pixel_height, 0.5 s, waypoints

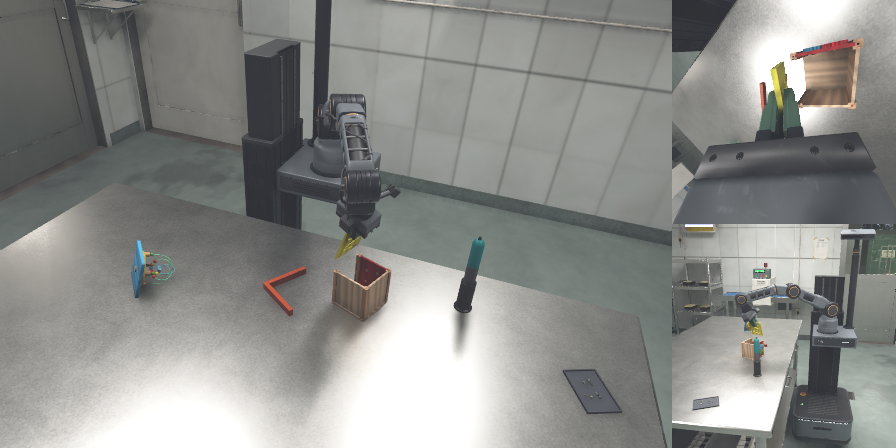R 82 659 996, 1 89 45, 72 31 -62, 4. Base. Camera 872, 3 54 84, 100 -5 0

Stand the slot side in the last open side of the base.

R357241181499499500496 B500500500
